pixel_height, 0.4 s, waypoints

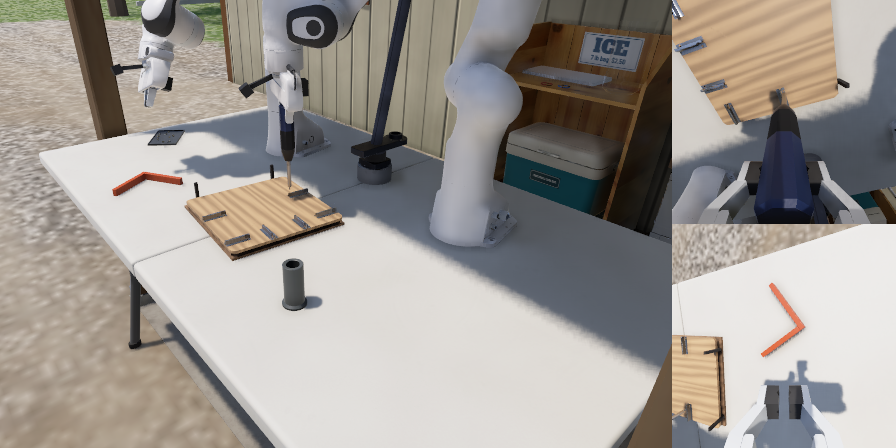R -525 377 1391, -15 88 -45, -53 31 79, 8. L -119 350 1183, 0 100 1, -30 -1 95, 33. Camera 587, 0 48 88, 100 0 0

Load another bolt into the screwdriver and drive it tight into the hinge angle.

R147096210515538486510 L286113239500500500467
